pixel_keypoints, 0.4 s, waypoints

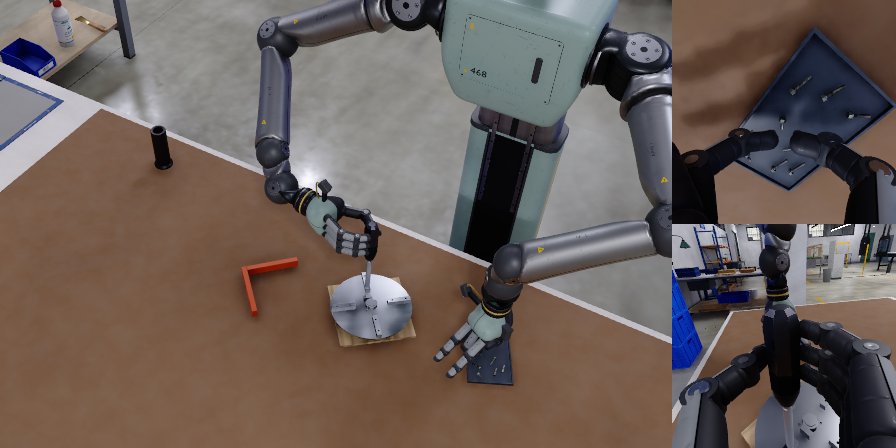R 68 28 1736, 81 47 -35, -58 57 -58, 23, tips 0 -21 145, 23 20 146, 0 19 146, -23 19 147. L 314 270 1754, -5 70 72, 87 -32 37, 8, tips 0 14 129, 23 -102 129, 0 -12 130, -23 -102 129. Base. Camera 1477, 2 -68 -73

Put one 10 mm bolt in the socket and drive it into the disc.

R486481502534514499527526505t500527487i500485495m500487496r500485494 L653643506647691505638696506t500499499i500507506m500502499r500507506 B500500500
